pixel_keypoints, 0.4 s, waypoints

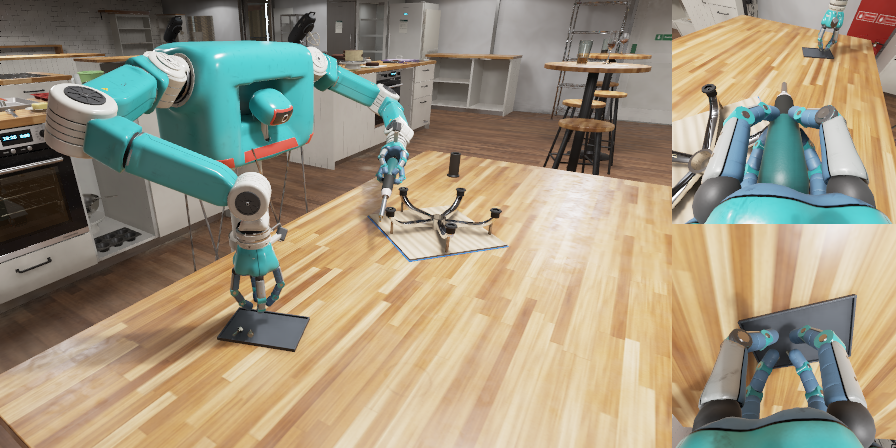R -146 148 811, -1 91 41, 32 39 -86, 21, tips 0 -17 123, 17 0 123, 0 17 123, -17 0 123. L 147 -133 1171, -22 69 -69, -70 -60 -38, 24, tips 0 16 123, 15 0 122, 0 -22 122, -22 0 122. Base. Camera 512, 0 -91 -41

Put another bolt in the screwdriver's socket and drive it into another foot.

R390559440396635448397659438t500500500i500500500m500500500r500500500 L578349500575389514581399514t498485492i480494488m492533478r531494480
